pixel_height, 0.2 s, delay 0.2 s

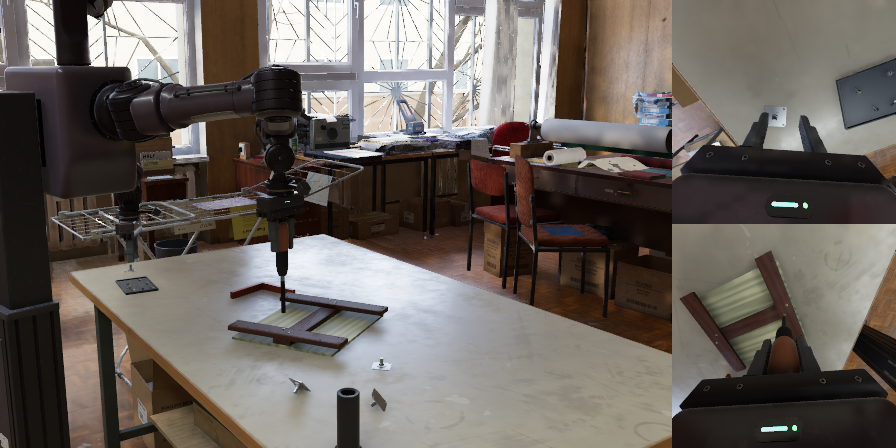R -128 412 1680, 1 100 0, -69 1 -73, 34. L -656 601 2306, 2 100 -2, 3 -2 -100, 44. Base. Camera 651, 0 21 98, 100 0 0

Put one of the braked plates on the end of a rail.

R281244240500500500466 L129256045503496503500 B500500500
